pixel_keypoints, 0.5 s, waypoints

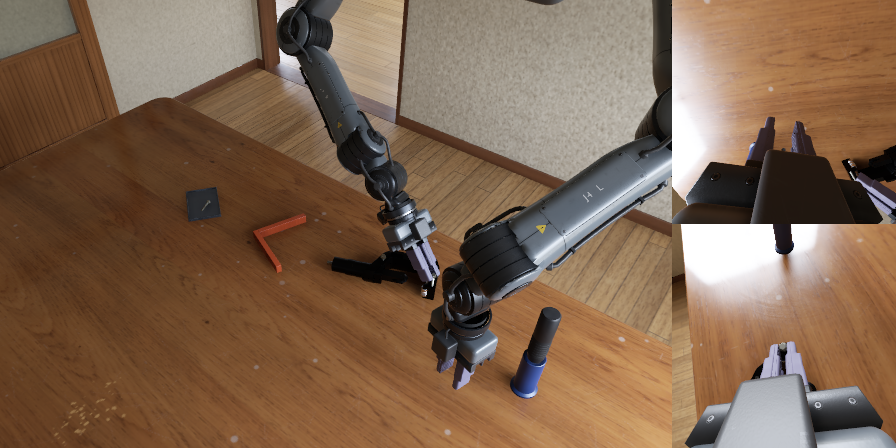R 189 99 1157, 43 90 13, -76 43 -49, 11. L 188 237 914, 0 75 67, -56 -55 62, 27. Base. Camera 1664, 0 -75 -66

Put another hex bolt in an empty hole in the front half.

R568495500595569498588577503 L626649500 B500500500
